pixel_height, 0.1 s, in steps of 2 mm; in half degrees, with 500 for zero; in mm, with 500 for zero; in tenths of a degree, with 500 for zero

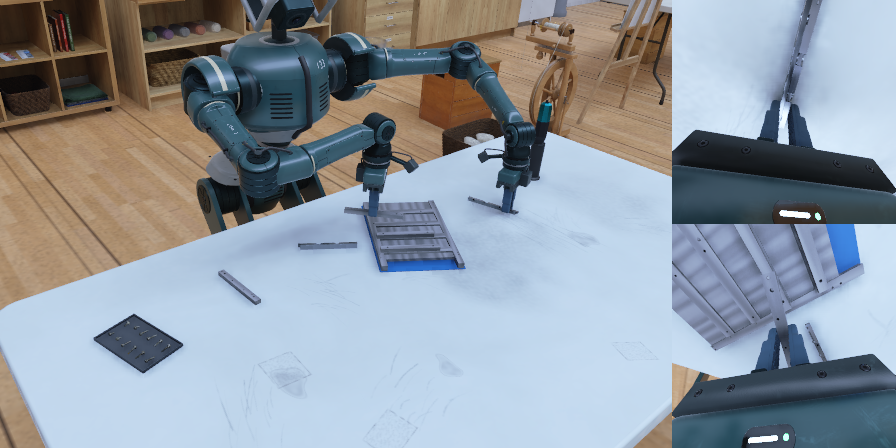R 110 728 1324, 0 100 0, -17 0 -99, 14. L 487 801 1489, 1 100 0, 56 -1 83, 13. Base. Camera 1575, 1 50 86, 100 -3 0

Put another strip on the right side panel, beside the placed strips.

R388205420500483499486 L507205387500500500487 B500500500
